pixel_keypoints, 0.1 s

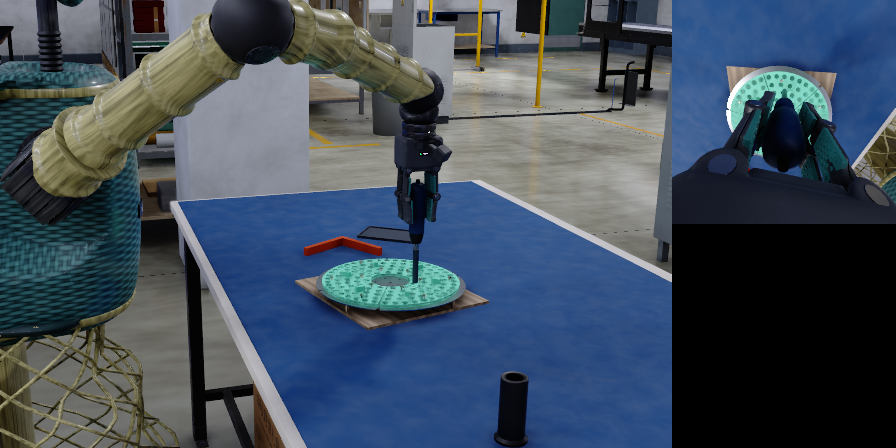R 156 -25 1697, 0 96 28, -96 8 -27, 34. Base. Camera 646, 0 -96 -27

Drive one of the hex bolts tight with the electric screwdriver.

R586388499594477498573480500
